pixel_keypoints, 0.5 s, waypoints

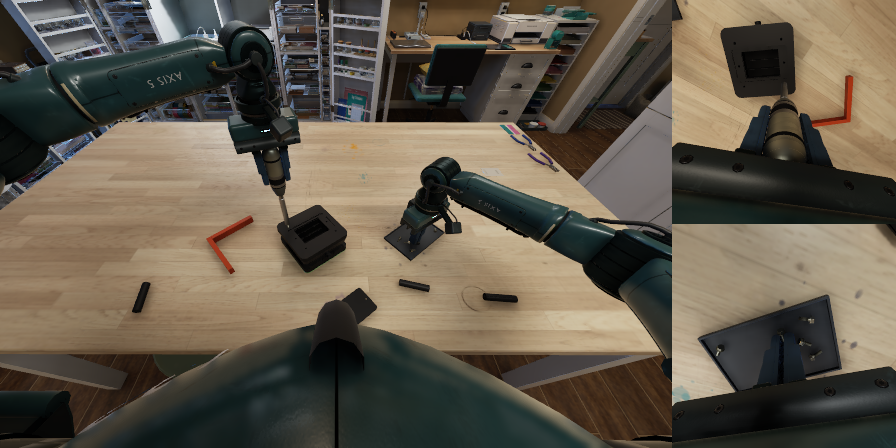R 215 39 643, 0 67 74, -83 41 -37, 3. L -122 -98 482, 1 67 74, -94 26 -22, 33. Base. Head 0 48. Camera 1279, 0 -67 -74

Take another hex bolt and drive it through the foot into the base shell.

R594455442583504454574510450 L426340506435430511444427497 B500500500 E500500
